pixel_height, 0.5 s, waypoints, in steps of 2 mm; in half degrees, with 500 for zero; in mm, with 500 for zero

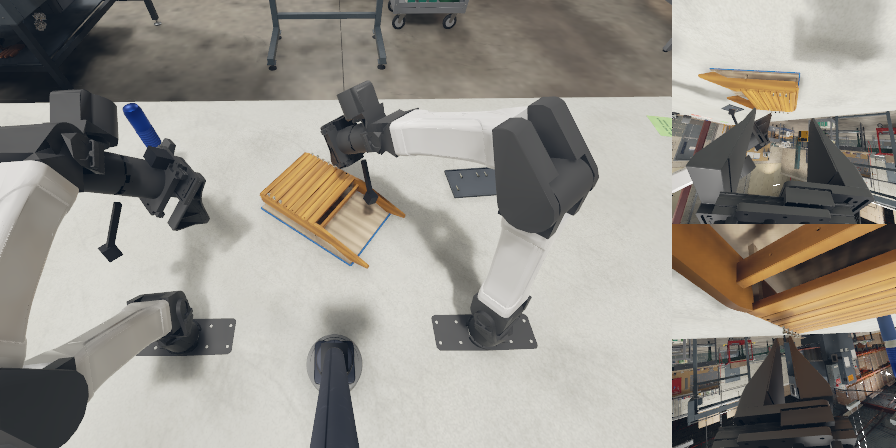R 2 542 540, -47 66 59, -78 1 -63, 14. L -263 452 332, 47 75 46, -67 -3 74, 70. Camera 1392, 0 84 55, 100 0 0

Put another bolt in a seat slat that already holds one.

R370141433485522490500 L192206470
